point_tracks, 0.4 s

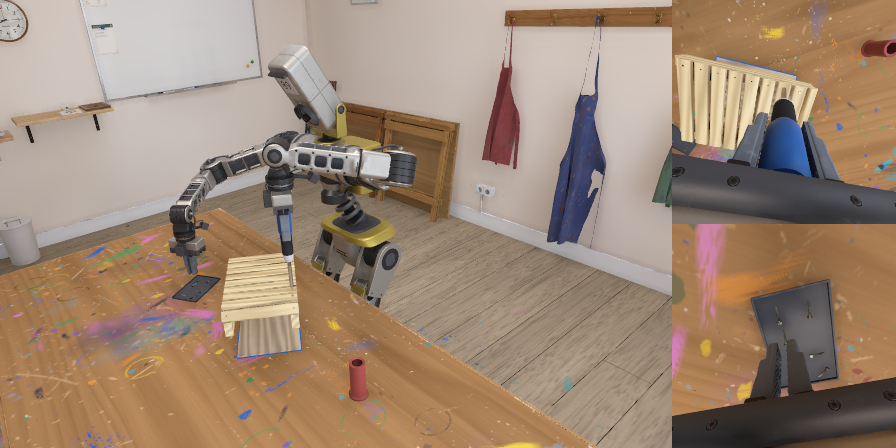R -488 158 1653, 6 90 42, 94 9 -33, 8. L -126 21 1226, 6 91 42, 13 41 -90, 36. Base. Camera 868, -6 -91 -42
0: (184.8, 237.9, 1.603)
1: (188.0, 268.9, 1.658)
2: (195.0, 269.9, 1.649)
10: (279.9, 186.6, 1.176)
11: (285.4, 236.1, 1.201)
12: (284.6, 226.6, 1.252)
base: (0.000, 0.000, 0.000)

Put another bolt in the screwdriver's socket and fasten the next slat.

0: (184.8, 238.0, 1.602)
1: (187.9, 269.0, 1.658)
2: (195.1, 270.0, 1.648)
10: (280.2, 188.6, 1.177)
11: (285.8, 237.0, 1.207)
12: (285.2, 229.1, 1.248)
